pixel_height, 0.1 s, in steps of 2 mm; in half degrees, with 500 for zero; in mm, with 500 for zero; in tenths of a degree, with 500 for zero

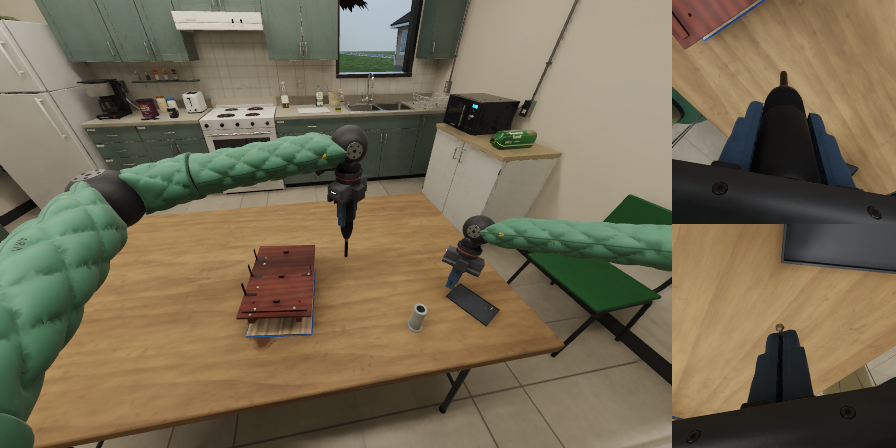R 384 635 511, -22 95 -21, 82 7 -56, 2. L 30 387 545, 0 100 0, 65 0 76, 36. Base. Camera 1493, 0 60 80, 100 0 0

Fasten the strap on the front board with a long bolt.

R442281433499472516498 L346218553500500500490
